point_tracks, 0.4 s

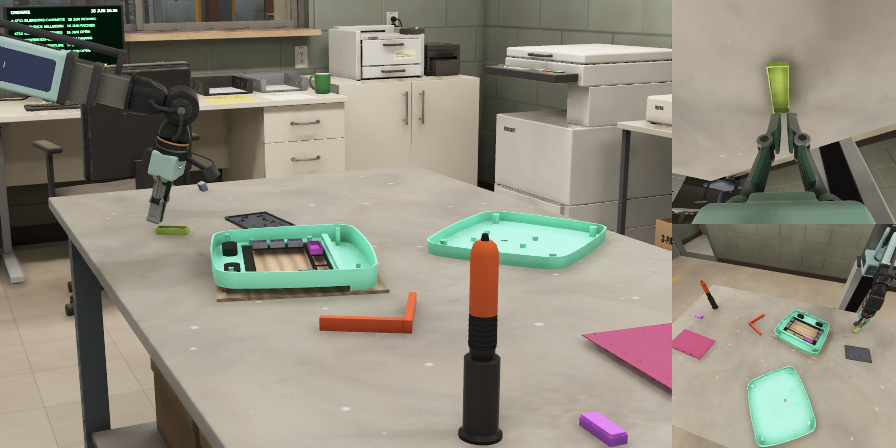R -360 -19 1957, -27 92 28, -19 23 -95, 8. Base. Camera 473, -1 -97 -23
0: (168.2, 157.1, 1.924)
1: (157.5, 212.0, 1.970)
2: (152.5, 215.1, 1.944)
base: (0.000, 0.000, 0.000)

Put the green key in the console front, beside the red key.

0: (166.0, 160.2, 1.920)
1: (171.5, 218.0, 1.962)
2: (166.4, 221.3, 1.934)
